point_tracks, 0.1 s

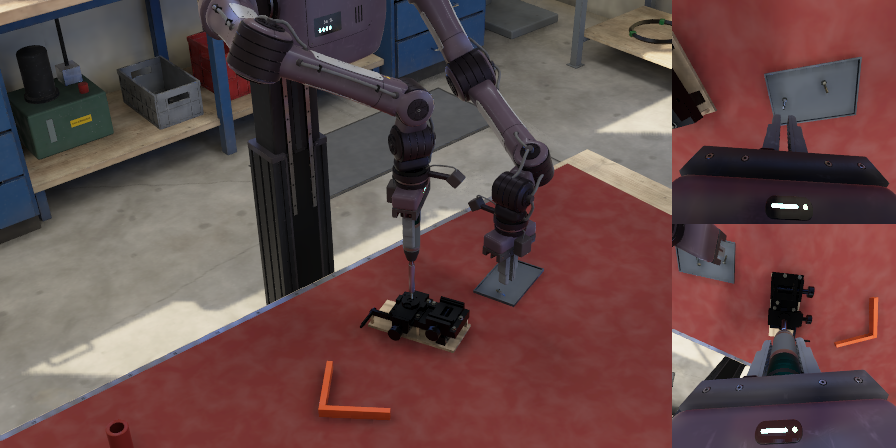R 147 22 1817, 5 83 56, -31 55 -78, 34. L 357 109 1968, 5 83 56, 76 -39 52, 9. Base. Camera 1263, -5 -83 -56
0: (410.5, 181.1, 1.749)
1: (414.4, 226.5, 1.837)
2: (407.5, 242.0, 1.796)
10: (509.3, 227.6, 1.901)
11: (510.6, 272.1, 1.975)
12: (501.3, 278.0, 1.960)
base: (0.000, 0.000, 0.000)

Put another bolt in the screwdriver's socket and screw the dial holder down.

0: (408.3, 182.2, 1.752)
1: (410.2, 232.3, 1.827)
2: (407.6, 238.1, 1.811)
10: (509.2, 227.6, 1.901)
11: (510.6, 272.0, 1.976)
12: (501.2, 278.0, 1.960)
